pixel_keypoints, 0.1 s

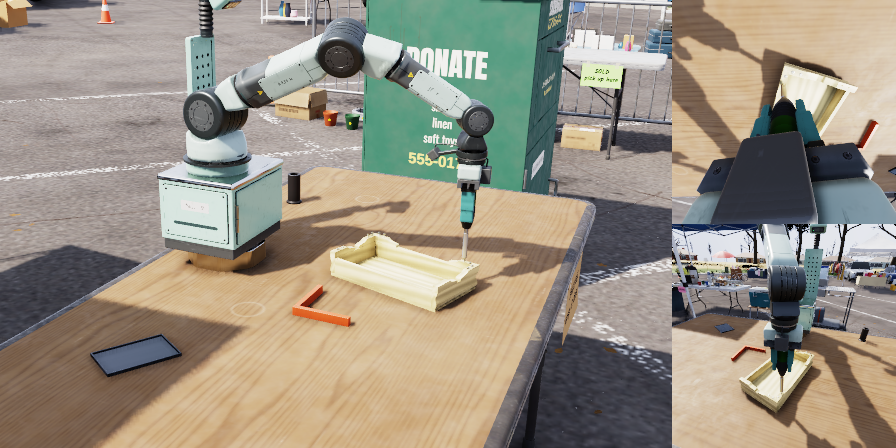R 302 -23 1830, -1 94 33, -25 32 -91, 33. Camera 770, 2 -94 -34

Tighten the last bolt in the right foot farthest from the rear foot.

R633409501630482492629486509
